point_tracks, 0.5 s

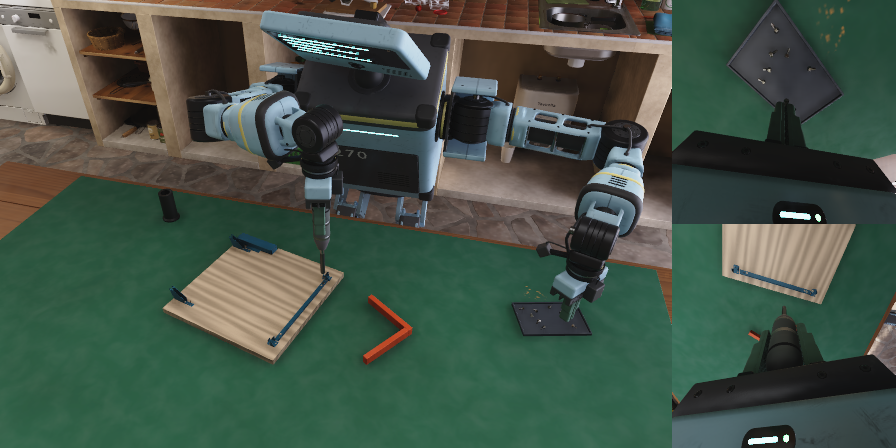R -31 -3 1059, 1 80 61, 2 -61 80, 35. L 496 192 1130, 1 80 60, 83 -35 44, 2. Base. Camera 889, -1 -80 -60
0: (317.9, 170.3, 0.986)
1: (318.8, 229.8, 1.037)
2: (319.9, 213.3, 1.081)
10: (581.2, 271.2, 1.057)
11: (569.5, 310.6, 1.134)
12: (563.0, 314.9, 1.125)
base: (0.000, 0.000, 0.000)

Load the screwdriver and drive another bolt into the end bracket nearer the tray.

0: (317.9, 169.6, 0.986)
1: (318.4, 227.6, 1.041)
2: (320.4, 214.1, 1.077)
10: (580.0, 266.0, 1.049)
11: (566.9, 306.1, 1.126)
12: (561.0, 310.0, 1.117)
